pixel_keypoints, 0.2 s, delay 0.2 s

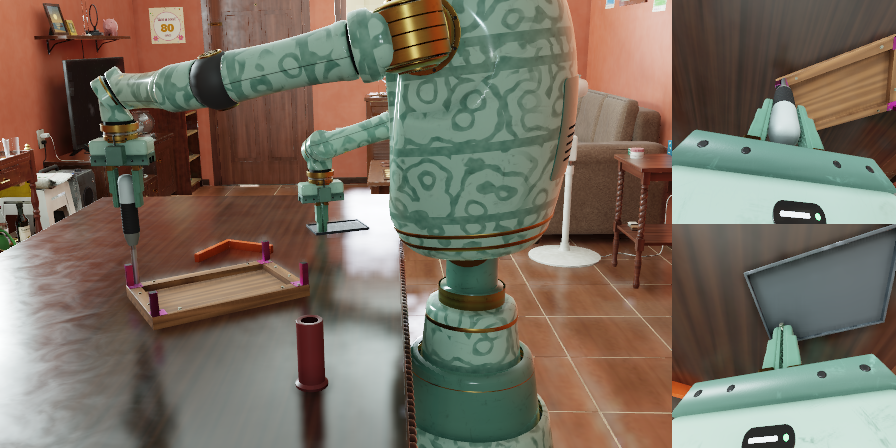R -36 9 1797, 3 97 25, 96 -9 26, 2. L -404 -46 1339, 3 96 28, 100 -1 -7, 32. Base. Camera 483, -3 -97 -26

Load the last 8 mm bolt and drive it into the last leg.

R483418487480487489485486488 L286377501304468501283469501 B500500500
